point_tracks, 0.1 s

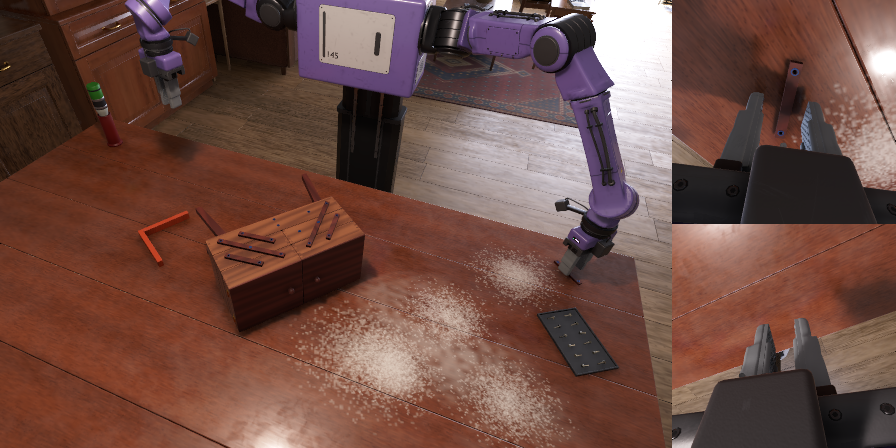R -413 -310 1054, -4 72 69, -82 -41 39, 20. L 573 100 1019, -3 72 69, -91 26 -31, 36. Base. Camera 785, 3 -72 -69
0: (158.2, 51.1, 0.971)
1: (175.7, 101.6, 1.046)
2: (165.0, 96.8, 1.062)
10: (593.7, 229.1, 0.936)
11: (562.8, 267.9, 1.010)
12: (579.8, 261.0, 1.028)
base: (0.000, 0.000, 0.000)

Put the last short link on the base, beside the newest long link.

0: (158.1, 51.1, 0.971)
1: (175.7, 101.6, 1.046)
2: (165.0, 96.9, 1.062)
10: (593.5, 229.5, 0.937)
11: (564.1, 267.6, 1.012)
12: (578.1, 262.0, 1.027)
